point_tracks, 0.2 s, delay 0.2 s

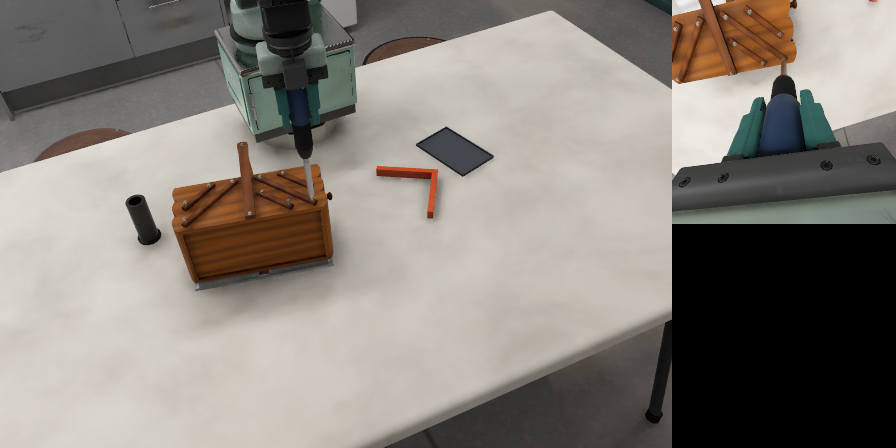R -56 -167 991, 8 70 71, 98 -18 7, 34. Camera 920, -8 -71 -70
0: (289.0, 45.4, 0.906)
1: (281.7, 118.1, 0.989)
2: (316.3, 112.2, 0.993)

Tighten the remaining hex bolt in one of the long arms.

0: (290.1, 48.9, 0.906)
1: (292.9, 119.8, 0.990)
2: (306.3, 117.6, 0.991)
